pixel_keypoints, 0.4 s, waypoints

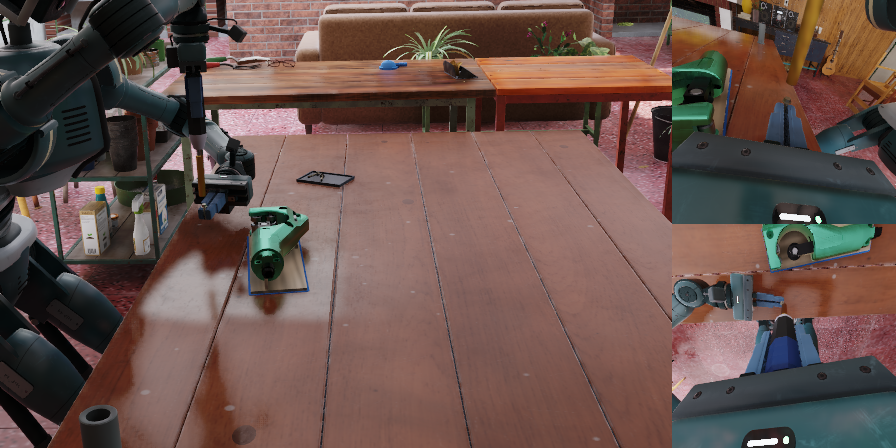R -252 -209 1570, 3 94 33, 15 32 -93, 31. L -246 -23 1649, -21 47 -85, -98 -5 21, 4. Base. Camera 591, -2 -94 -34

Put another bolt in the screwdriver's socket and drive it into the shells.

R356226500361324491361327509 L389442498365481497373482498 B500500500
